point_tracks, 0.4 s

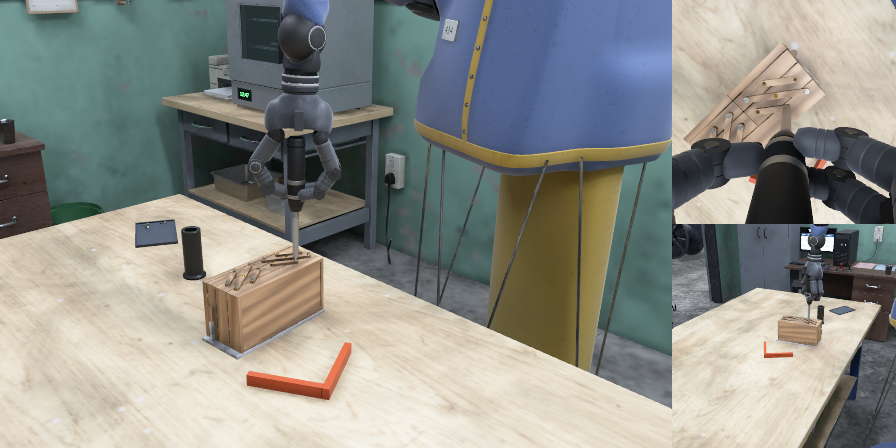R -68 -45 1095, -6 95 31, 100 4 7, 16, tips 0 -24 159, 15 16 158, -15 13 160. Base. Camera 593, 0 -93 -37
0: (297.6, 126.1, 1.059)
1: (284.3, 196.0, 1.094)
2: (305.3, 196.8, 1.097)
3: (0.000, -0.024, 0.159)
4: (0.015, 0.016, 0.158)
5: (-0.015, 0.013, 0.160)
base: (0.000, 0.000, 0.000)

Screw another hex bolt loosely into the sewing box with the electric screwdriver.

0: (297.6, 127.8, 1.061)
1: (288.7, 197.7, 1.097)
2: (301.1, 198.2, 1.098)
3: (0.000, -0.012, 0.154)
4: (0.015, 0.005, 0.153)
5: (-0.015, 0.004, 0.155)
